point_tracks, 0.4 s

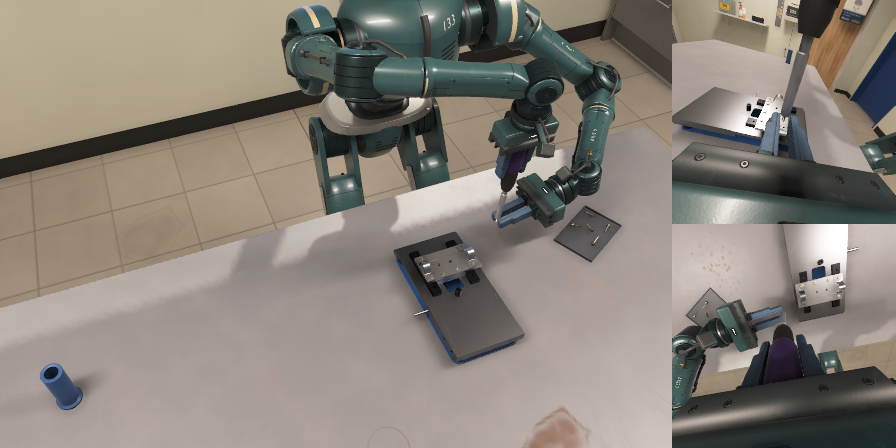R 337 -108 1174, -2 61 79, -93 27 -23, 35. L 348 -12 1287, -90 42 -10, -39 -69 61, 13. Base. Camera 1091, 0 -66 -75
0: (526.3, 120.7, 1.079)
1: (521.9, 163.6, 1.180)
2: (497.4, 170.7, 1.167)
10: (548.7, 194.0, 1.298)
11: (495.3, 212.3, 1.297)
12: (503.9, 222.9, 1.277)
base: (0.000, 0.000, 0.000)

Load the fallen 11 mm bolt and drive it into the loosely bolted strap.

0: (520.4, 122.0, 1.075)
1: (508.7, 166.9, 1.172)
2: (499.6, 169.6, 1.168)
10: (556.2, 191.1, 1.303)
11: (503.0, 210.1, 1.302)
12: (511.7, 220.7, 1.283)
